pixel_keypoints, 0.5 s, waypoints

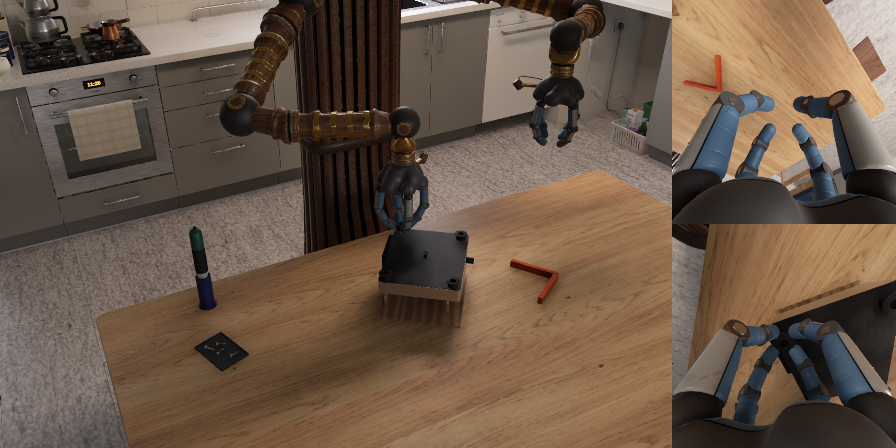R 175 -5 1781, 3 86 51, 17 50 -85, 28, tips 0 -23 179, 23 -1 180, 0 25 179, -24 0 178. L 605 -243 1864, 4 86 51, -43 -45 79, 44, tips 0 32 179, 32 0 179, 0 -32 179, -32 0 179. Base. Camera 1832, -4 -86 -51

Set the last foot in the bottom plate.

R565441504562496500565505507t500501499i498500499m500498499r502500499 L720308500705362502723376498t500499500i501500500m500499500r500500500
